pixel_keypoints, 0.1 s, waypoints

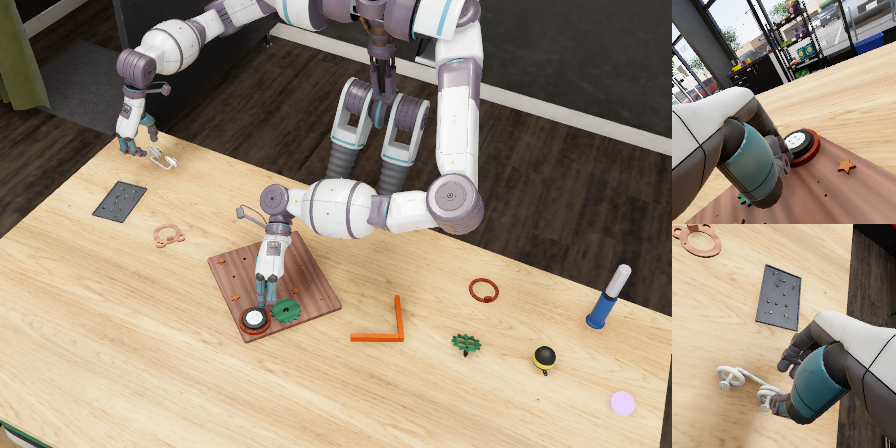R -568 -240 2006, 16 44 89, -59 76 -27, 35, tips 21 30 153, 30 85 154, 6 86 155. L -181 194 1665, -14 89 43, -9 -44 89, 0, tips 30 -55 100, 26 -60 154, 8 -55 93. Base. Camera 2149, 5 -69 -72

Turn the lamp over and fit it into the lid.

R293347499315373499305389500t500500500i500499500m500500500 L431562504426620506426626506t500500500i499493502m500500500 B500499500
